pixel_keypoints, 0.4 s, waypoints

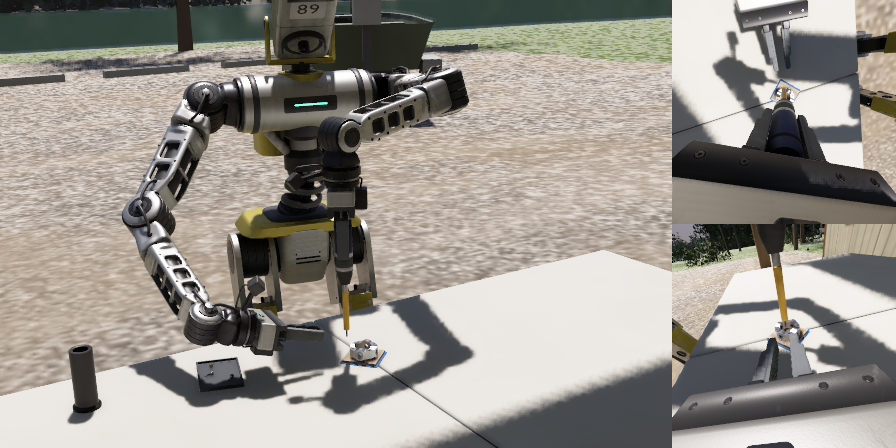R -40 202 1527, 92 13 36, 34 15 -93, 17. L 14 46 1500, 3 96 27, 5 -28 96, 33. Base. Camera 1435, -3 -96 -27

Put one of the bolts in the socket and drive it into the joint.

R398615480444664486454666485 L510453504512546494512551515 B500500500
